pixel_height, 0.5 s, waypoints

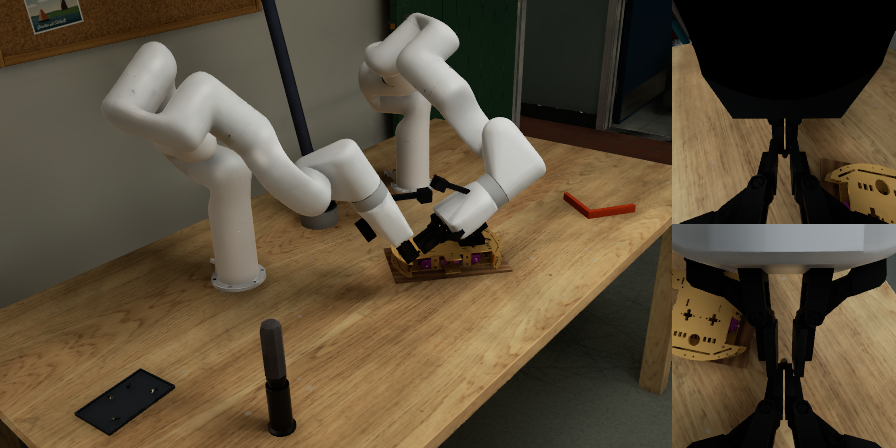R 106 693 1291, 47 87 15, 29 0 -96, 2. L 151 677 1303, -83 50 -25, -29 0 96, 13. Camera 815, -3 44 90, 100 6 0

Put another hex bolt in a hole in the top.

R406249122500500500498 L425240135500499500500
